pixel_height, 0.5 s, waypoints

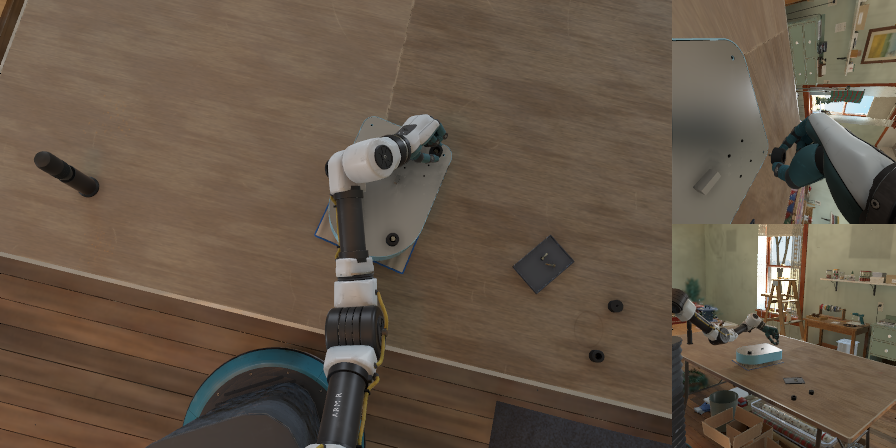R 207 1125 375, 67 72 -17, 24 0 97, 7, tips 15 31 124, 16 60 125, 7 45 63, -11 43 56, -22 42 51. Base. Camera 1259, 0 98 19, 100 0 0

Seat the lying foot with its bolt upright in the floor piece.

R444148125500498500493t501515495i502486495m500500501r500500500l500500501 B500500500
